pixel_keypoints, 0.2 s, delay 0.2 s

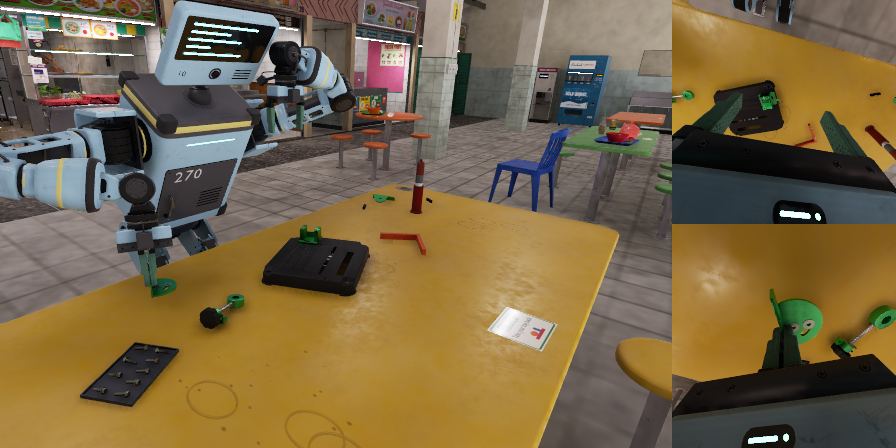R -421 127 938, 8 99 12, 90 -12 41, 2. L -154 -298 1272, -3 94 35, 62 -26 74, 110. Base. Camera 529, 3 -94 -35

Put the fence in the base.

R348494538354570542360568541 L449293500 B500500500
